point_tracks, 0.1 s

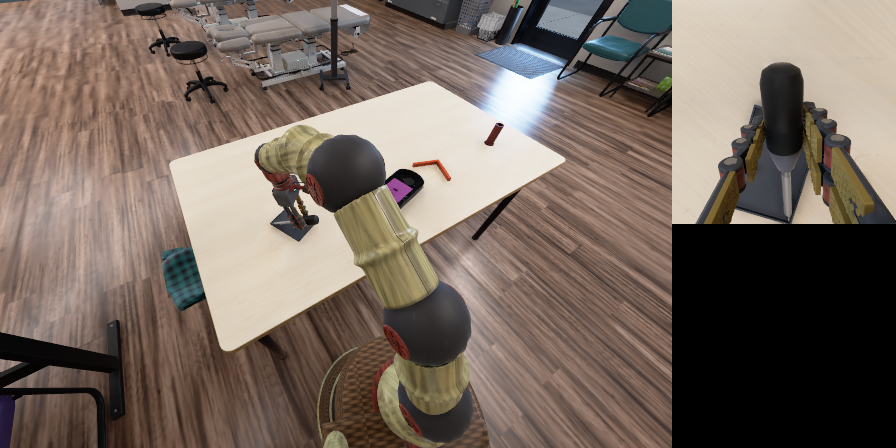R -120 -14 896, 24 62 75, -26 78 -57, 36. Base. Camera 793, 0 -59 -81
0: (289.8, 196.2, 0.806)
1: (304.7, 213.4, 0.911)
2: (299.6, 225.2, 0.880)
base: (0.000, 0.000, 0.000)

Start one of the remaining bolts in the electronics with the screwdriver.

0: (293.9, 197.7, 0.808)
1: (304.9, 218.3, 0.905)
2: (303.0, 222.6, 0.894)
